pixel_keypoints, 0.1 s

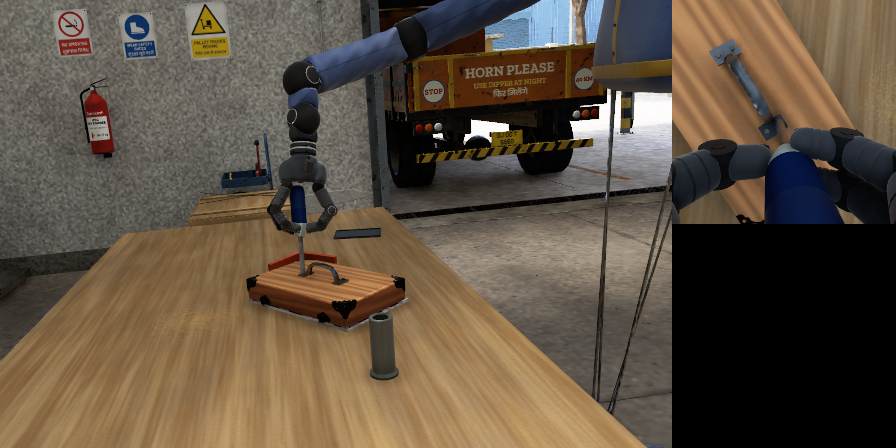R -78 20 1331, -1 100 -10, -98 -3 -18, 15, tips 0 -19 157, 15 13 159, -15 22 161. Base. Camera 1222, -8 -97 -23

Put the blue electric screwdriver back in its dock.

R466434515470510505460509507t500514493i500493496m500481490 B500500500
